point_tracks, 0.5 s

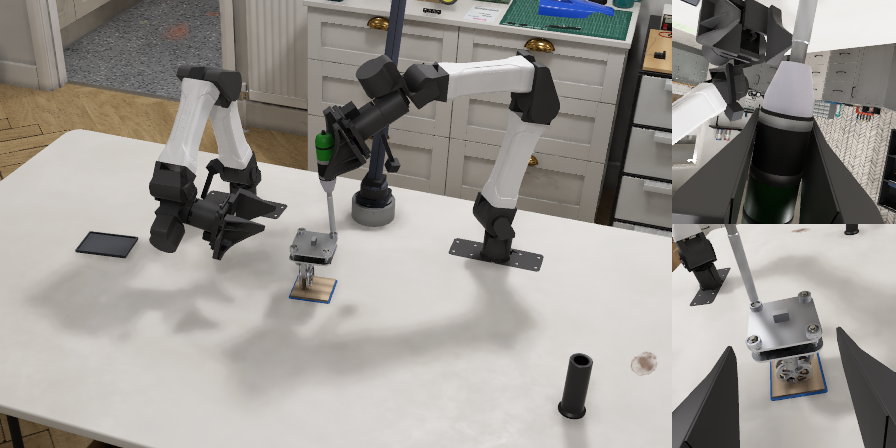R -141 -15 1880, 95 32 -6, -22 51 -83, 75. L -17 -101 1833, -83 55 5, 29 51 -81, 36. Camera 1150, 2 -85 -53
0: (206.8, 196.4, 1.888)
1: (270.5, 203.9, 1.920)
2: (256.8, 227.8, 1.841)
10: (378.3, 135.8, 1.828)
11: (330.4, 177.1, 1.811)
12: (322.1, 163.7, 1.855)

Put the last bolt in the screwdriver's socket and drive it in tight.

0: (206.8, 196.3, 1.888)
1: (270.5, 203.8, 1.920)
2: (256.8, 227.7, 1.841)
10: (378.2, 137.0, 1.829)
11: (329.5, 177.0, 1.816)
12: (322.7, 165.9, 1.853)
